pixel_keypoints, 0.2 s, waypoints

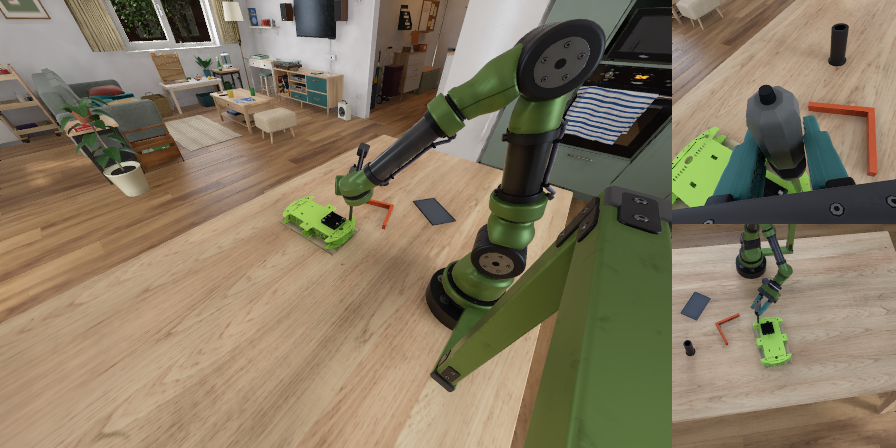R 52 -119 671, 5 -22 98, 100 5 -4, 36. Camera 553, 0 -74 -67

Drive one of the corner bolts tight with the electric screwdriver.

R516443504513440502519440504
